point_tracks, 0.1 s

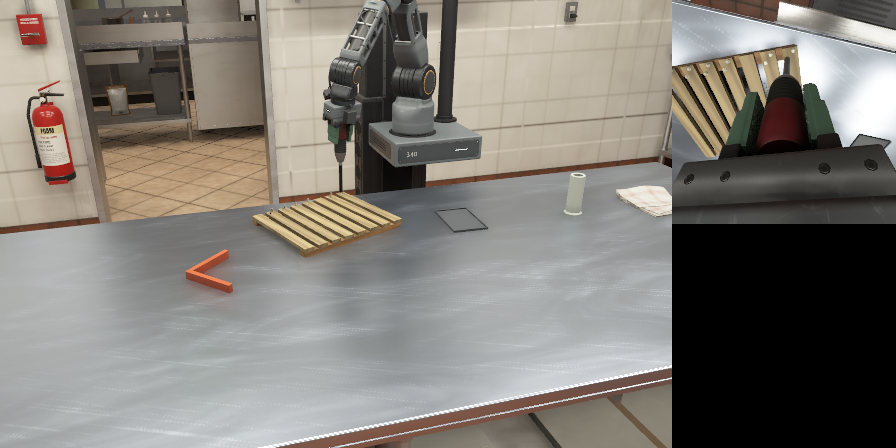R 11 -251 1690, -8 86 51, 81 -24 53, 36. Base. Camera 638, -2 -92 -40
0: (342.4, 95.6, 1.629)
1: (330.8, 137.4, 1.676)
2: (346.5, 134.3, 1.705)
base: (0.000, 0.000, 0.000)

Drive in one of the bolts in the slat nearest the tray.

0: (342.7, 98.1, 1.632)
1: (332.5, 139.6, 1.680)
2: (345.5, 137.0, 1.705)
